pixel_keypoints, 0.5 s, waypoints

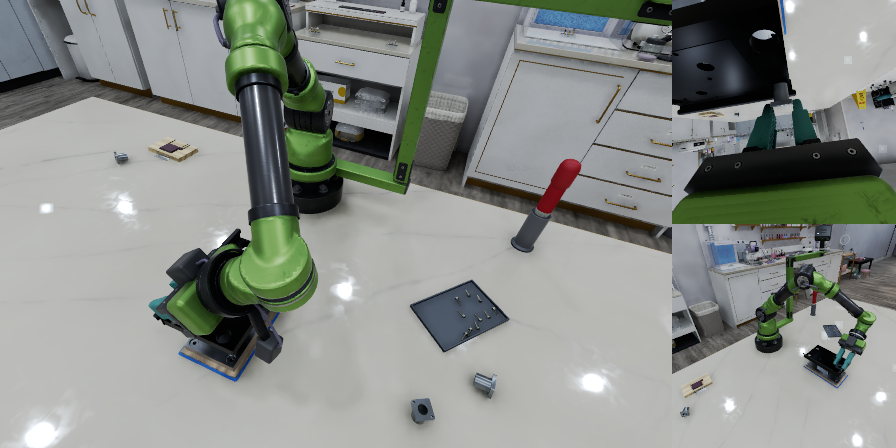R -214 97 430, -75 25 61, -37 60 -71, 26. Camera 500, 6 -74 -67

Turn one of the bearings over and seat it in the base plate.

R388596506344605485333621527
